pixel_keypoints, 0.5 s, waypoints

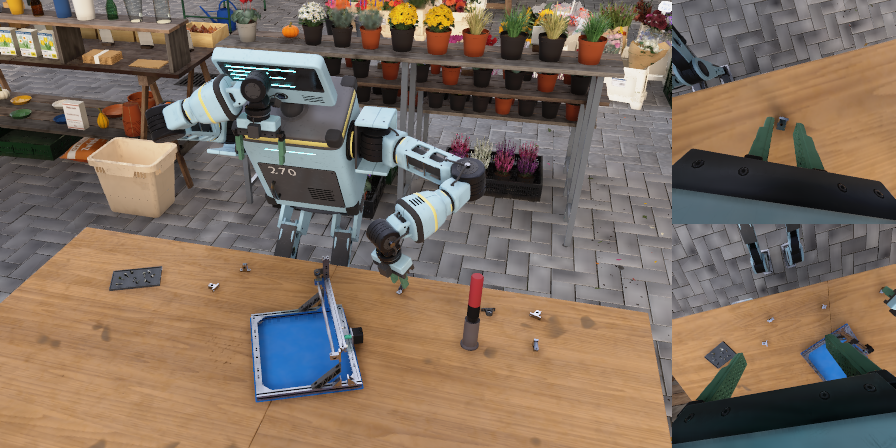R -208 -186 1836, 1 85 53, 96 14 -24, 110. L 184 165 1900, 28 64 71, 71 35 -61, 28. Base. Camera 1190, -2 -85 -53

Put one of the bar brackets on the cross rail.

L552560510569602510556591510
